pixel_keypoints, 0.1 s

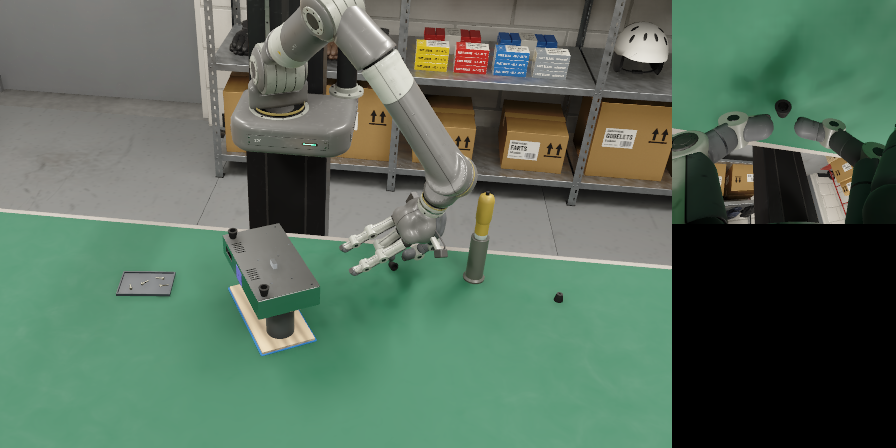R 137 76 1667, -33 62 71, -89 5 -45, 20, tips 0 -23 158, 30 123 159, 0 21 160, -30 124 157. Base. Camera 1031, 3 -83 -56

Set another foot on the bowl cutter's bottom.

R581500501565549500553551502t500500499i500503498m500500500r500500500
